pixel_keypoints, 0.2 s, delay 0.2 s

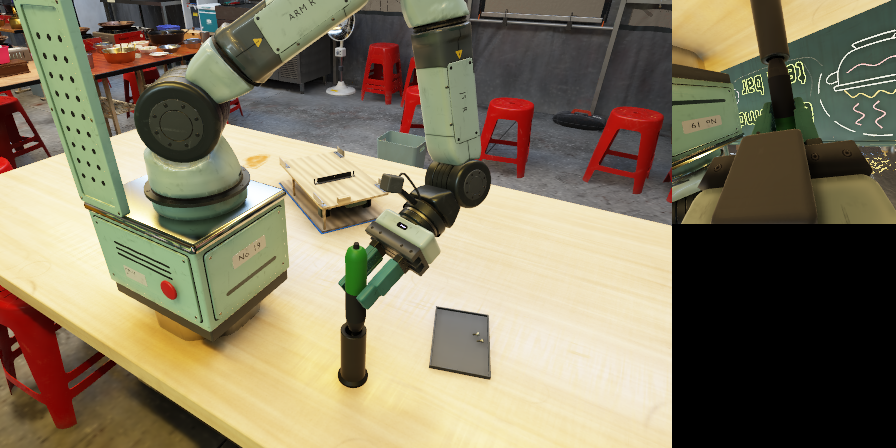R 31 94 635, -68 71 -19, 61 40 -68, 30. Camera 579, -1 -86 -51

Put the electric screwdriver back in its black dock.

R575509501517594486525604518
